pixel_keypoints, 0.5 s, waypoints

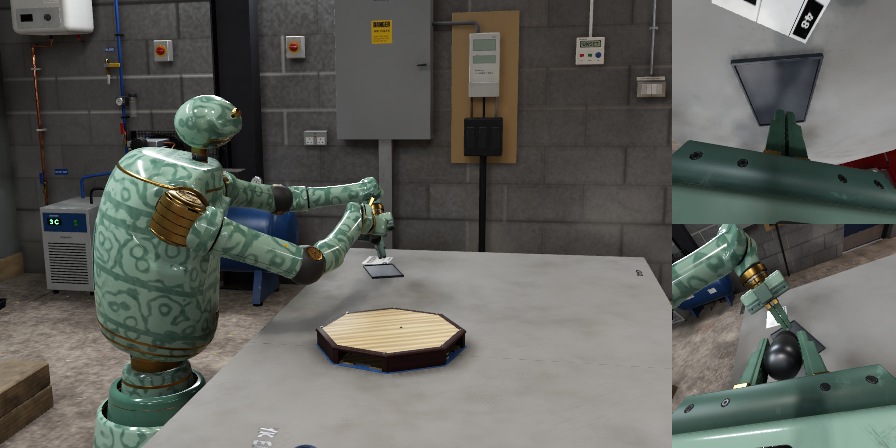R 106 19 2285, 24 17 96, 96 10 -26, 36. L 140 92 2451, 17 93 -33, 97 -22 -11, 2. Base. Camera 1373, -2 -98 -19

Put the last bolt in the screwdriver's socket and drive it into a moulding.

R528498500529507499544509500 L536486496546540496542541496 B500500500
